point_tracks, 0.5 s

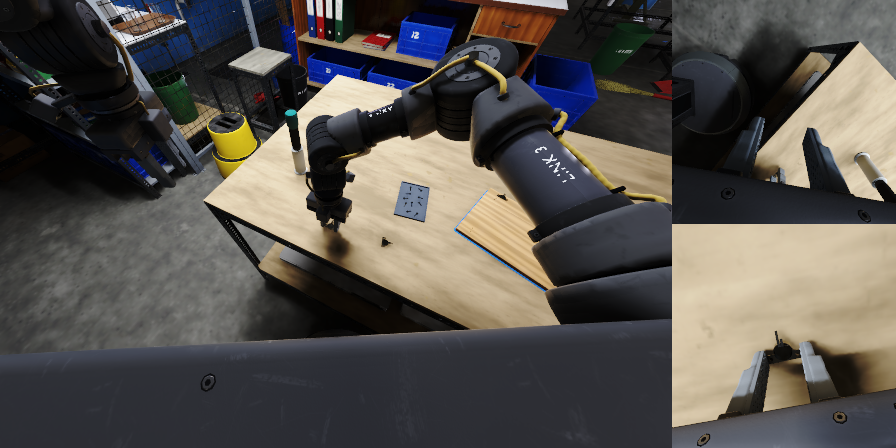R -18 3 662, 0 54 84, 91 36 -23, 32. L -310 -99 423, -1 54 84, 1 -84 54, 40. Base. Camera 578, 0 -54 -84
0: (327.9, 198.1, 0.561)
1: (321.1, 220.8, 0.668)
2: (337.1, 227.1, 0.655)
10: (120.6, 108.7, 0.323)
11: (177.4, 159.5, 0.440)
12: (164.4, 182.2, 0.407)
base: (0.000, 0.000, 0.000)

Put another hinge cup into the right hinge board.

0: (350.0, 189.6, 0.534)
1: (344.5, 216.5, 0.637)
2: (350.9, 219.1, 0.632)
10: (120.6, 108.7, 0.322)
11: (177.4, 159.5, 0.440)
12: (164.4, 182.2, 0.407)
